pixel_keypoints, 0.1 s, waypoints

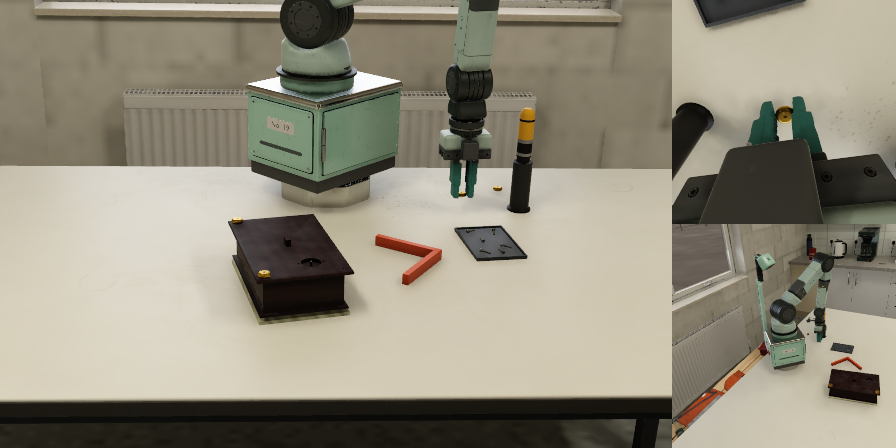R 255 -68 1939, -1 93 37, -99 4 -13, 19. Camera 710, 2 -93 -38

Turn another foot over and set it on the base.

R617366478621451479605453478
